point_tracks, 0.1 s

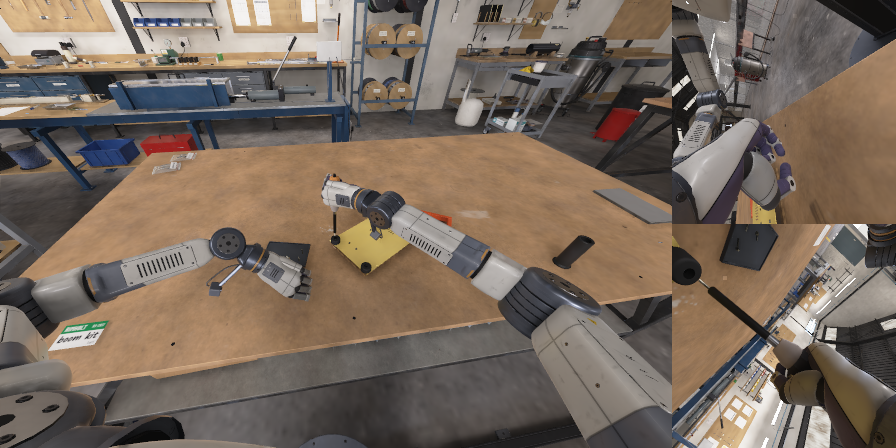R -11 -124 684, -15 -63 77, -98 18 -4, 0, tips 35 64 103, 20 38 68, 5 37 67, -9 33 64, -22 31 61. L -88 168 597, 42 35 84, -73 -42 54, 3, tips 18 -34 106, 18 -61 108, 7 -43 74, -10 -40 66, -21 -39 60. Base. Head 12 42. Camera 581, 0 -74 -67
0: (337.6, 204.6, 0.592)
1: (334.7, 181.9, 0.684)
2: (328.3, 183.1, 0.684)
3: (0.035, 0.064, 0.103)
4: (0.020, 0.038, 0.068)
5: (0.005, 0.037, 0.067)
6: (-0.009, 0.033, 0.064)
7: (-0.022, 0.031, 0.061)
10: (272.7, 279.9, 0.497)
11: (299.3, 283.6, 0.604)
12: (305.0, 288.6, 0.591)
13: (0.018, -0.034, 0.106)
14: (0.018, -0.061, 0.108)
15: (0.007, -0.043, 0.074)
16: (-0.010, -0.040, 0.066)
17: (-0.021, -0.039, 0.060)
base: (0.000, 0.000, 0.000)
head: (0.206, 0.731)

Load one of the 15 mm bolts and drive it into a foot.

0: (337.8, 205.6, 0.594)
1: (334.9, 183.1, 0.687)
2: (328.5, 184.3, 0.686)
3: (0.035, 0.066, 0.102)
4: (0.021, 0.047, 0.057)
5: (0.005, 0.046, 0.058)
6: (-0.011, 0.043, 0.053)
7: (-0.022, 0.039, 0.047)
10: (272.7, 279.9, 0.497)
11: (299.3, 283.7, 0.603)
12: (305.0, 288.7, 0.591)
15: (0.007, -0.044, 0.074)
head: (0.205, 0.731)
